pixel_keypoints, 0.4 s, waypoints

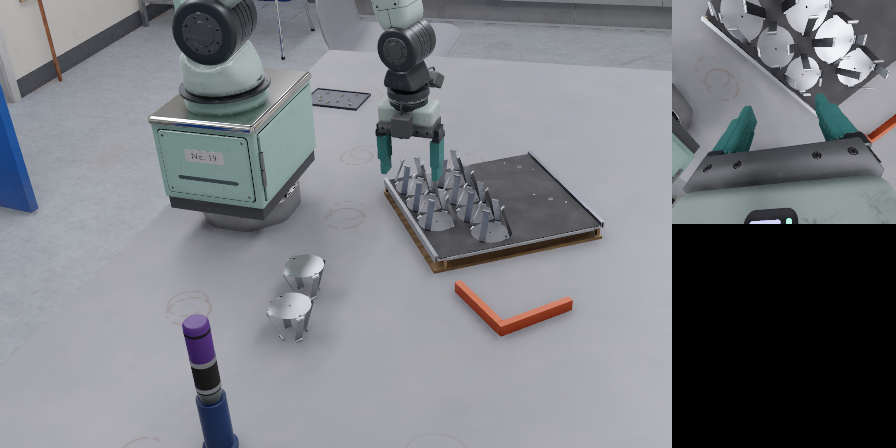R 130 -96 1423, 8 85 53, 91 16 -39, 82. Camera 812, -7 -85 -52

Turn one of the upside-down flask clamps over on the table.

R495368433470465432530471440
